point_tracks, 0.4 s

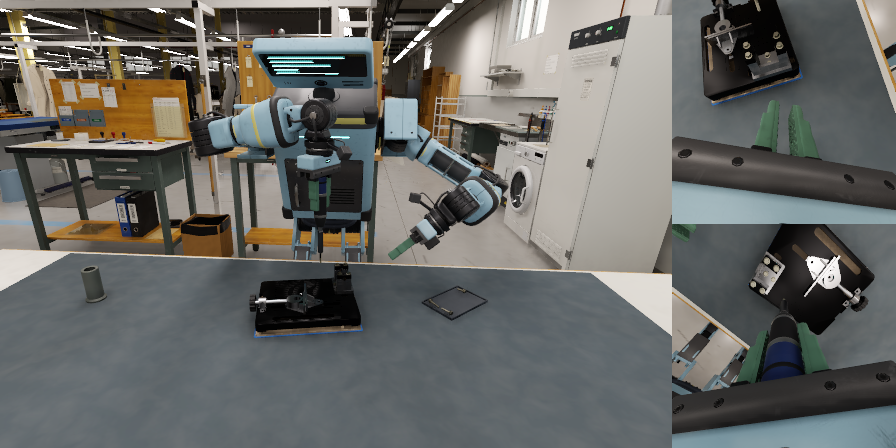R -39 -50 894, -1 94 34, -56 27 -78, 31. L 152 79 959, -76 61 21, 27 0 96, 13. Base. Camera 1271, 1 -94 -33
0: (318.6, 153.1, 0.854)
1: (325.1, 200.3, 0.914)
2: (312.6, 205.2, 0.874)
10: (430.6, 225.0, 0.934)
11: (393.9, 252.7, 0.975)
12: (392.4, 253.7, 0.943)
base: (0.000, 0.000, 0.000)

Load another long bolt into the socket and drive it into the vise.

0: (281.4, 161.6, 0.809)
1: (286.2, 212.3, 0.857)
2: (280.4, 214.5, 0.841)
10: (439.5, 227.6, 0.898)
11: (419.3, 267.5, 0.948)
12: (413.6, 268.7, 0.922)
